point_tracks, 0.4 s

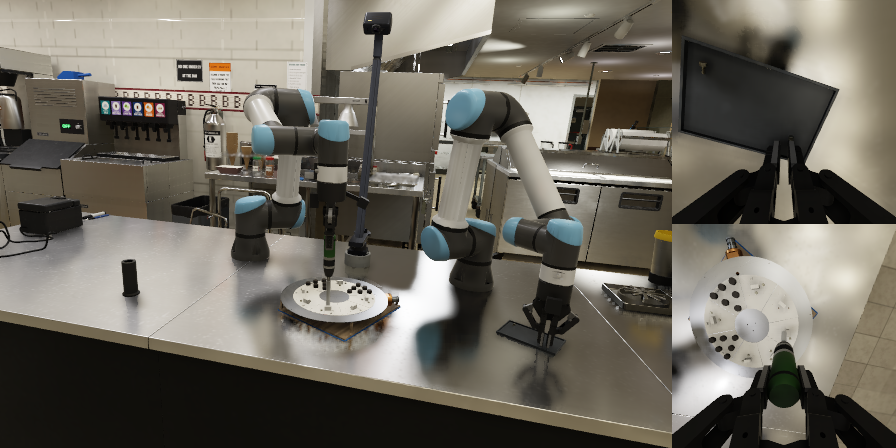R -17 38 1048, -4 97 23, -1 23 -97, 30. L 529 284 1019, -6 97 22, 90 14 -41, 8. Camera 532, 5 -97 -25
0: (330.4, 191.8, 1.020)
1: (328.8, 235.1, 1.072)
2: (328.3, 240.2, 1.024)
10: (552.9, 291.0, 0.993)
11: (550.9, 337.1, 1.013)
12: (538.5, 334.3, 1.025)

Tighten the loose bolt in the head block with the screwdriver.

0: (330.4, 195.5, 1.022)
1: (328.5, 240.0, 1.060)
2: (328.3, 242.1, 1.040)
10: (554.2, 287.8, 0.994)
11: (552.4, 334.0, 1.014)
12: (539.6, 331.1, 1.026)
